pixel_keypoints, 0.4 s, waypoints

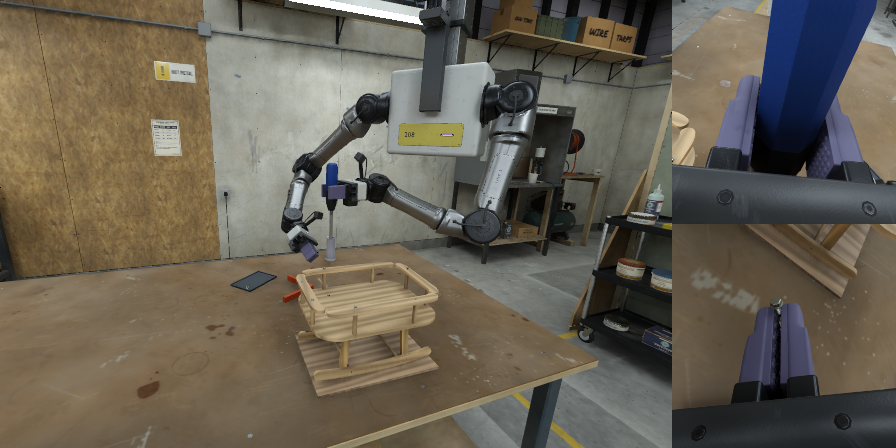R -79 103 1030, 46 66 -60, -49 -37 -79, 2. L -21 -95 927, -87 11 -48, -49 -23 84, 32. Base. Camera 519, 3 -97 -25

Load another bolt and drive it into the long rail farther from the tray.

R472509485492538472484538469 L526447500489448494495451505 B500500500
